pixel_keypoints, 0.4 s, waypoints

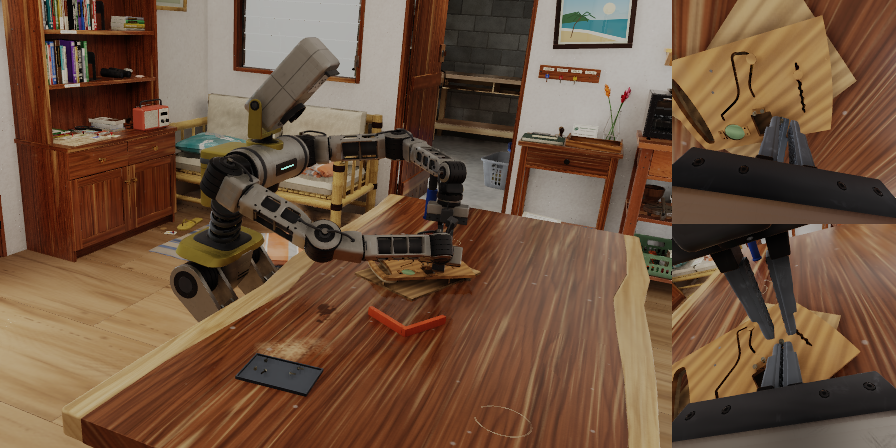R 291 101 1704, 17 22 96, 97 13 -20, 2. L 300 62 1708, -7 97 25, 97 13 -21, 13. Base. Camera 669, 6 -95 -31

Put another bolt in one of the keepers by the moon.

R602542500600553499605554500 L610478504 B500500500
